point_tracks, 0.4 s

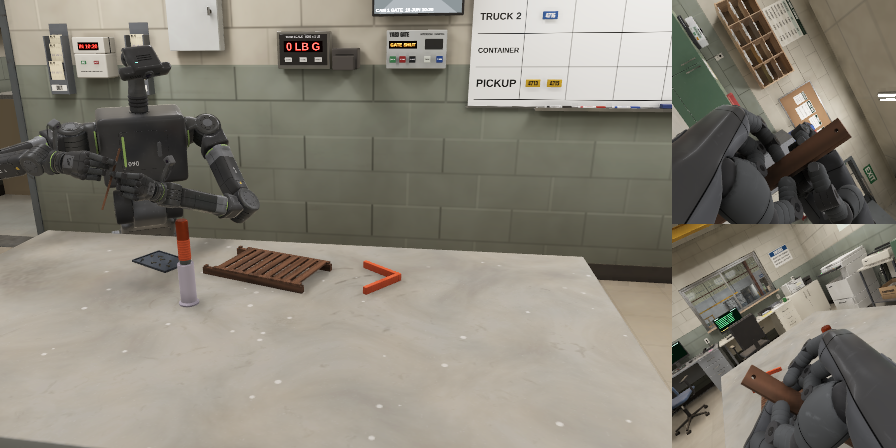R -597 -162 1581, 89 13 43, 43 3 -90, 7, tips 18 31 106, 18 63 107, 6 45 63, -10 43 56, -22 42 51. L -619 -136 1571, -86 -20 -47, -47 -5 88, 7, tips 18 -31 106, 18 -62 108, 7 -44 63, -10 -41 57, -21 -41 52. Base. Camera 618, -1 -95 -31
0: (68.6, 155.6, 1.529)
1: (116.1, 164.0, 1.593)
2: (117.0, 163.4, 1.568)
3: (0.018, 0.031, 0.106)
4: (0.018, 0.063, 0.107)
5: (0.006, 0.045, 0.063)
6: (-0.010, 0.043, 0.056)
7: (-0.022, 0.042, 0.051)
10: (151.7, 183.4, 1.627)
11: (106.6, 173.0, 1.582)
12: (107.8, 172.8, 1.559)
13: (0.018, -0.031, 0.106)
14: (0.018, -0.062, 0.108)
15: (0.007, -0.044, 0.063)
16: (-0.010, -0.041, 0.057)
17: (-0.021, -0.041, 0.052)
base: (0.000, 0.000, 0.000)

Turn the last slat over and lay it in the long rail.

0: (68.7, 155.6, 1.529)
1: (116.2, 163.9, 1.590)
2: (116.9, 163.5, 1.572)
3: (0.017, 0.037, 0.103)
4: (0.019, 0.056, 0.105)
5: (0.006, 0.044, 0.063)
6: (-0.011, 0.043, 0.055)
7: (-0.021, 0.041, 0.052)
10: (151.8, 183.4, 1.627)
11: (106.7, 173.1, 1.582)
12: (107.9, 172.8, 1.560)
14: (0.018, -0.060, 0.107)
15: (0.007, -0.045, 0.063)
16: (-0.010, -0.043, 0.056)
17: (-0.021, -0.042, 0.051)
